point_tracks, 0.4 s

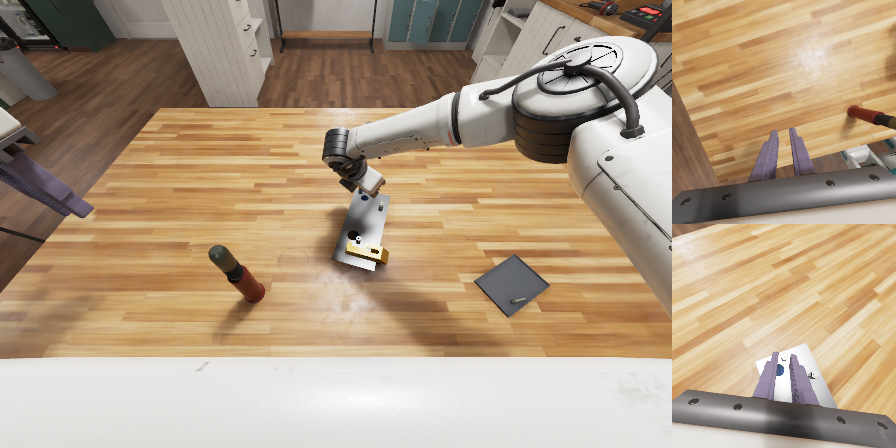R 101 -98 658, 36 16 92, 70 60 -38, 20. L -442 -28 376, 0 57 82, 99 12 -8, 20. Base. Head 0 55. Camera 524, 0 -57 -82
0: (358.5, 174.8, 0.548)
1: (364.3, 185.9, 0.665)
2: (374.6, 193.4, 0.650)
10: (-21.7, 144.9, 0.278)
11: (82.3, 207.7, 0.374)
12: (60.9, 205.1, 0.377)
base: (0.000, 0.000, 0.000)
head: (0.000, 0.960)

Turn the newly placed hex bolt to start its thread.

0: (366.6, 167.1, 0.543)
1: (365.0, 184.8, 0.662)
2: (376.3, 191.3, 0.649)
